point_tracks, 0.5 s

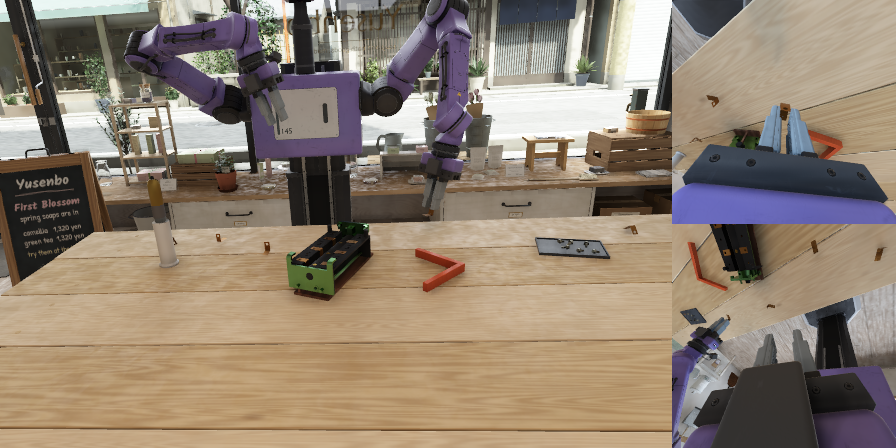R -146 -262 1146, 37 87 32, -87 20 46, 26. L 242 -52 1183, -19 95 26, 74 32 -60, 13. Base. Camera 475, -6 -94 -35
0: (255.1, 69.1, 1.108)
1: (283.4, 113.9, 1.136)
2: (268.2, 119.6, 1.157)
10: (442.3, 156.3, 1.151)
11: (436.0, 204.6, 1.173)
12: (424.7, 200.8, 1.193)
base: (0.000, 0.000, 0.000)

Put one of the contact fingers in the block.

0: (266.6, 96.4, 1.080)
1: (305.6, 132.7, 1.094)
2: (294.8, 140.6, 1.128)
10: (441.6, 152.4, 1.124)
11: (424.9, 199.9, 1.143)
12: (413.6, 194.5, 1.143)
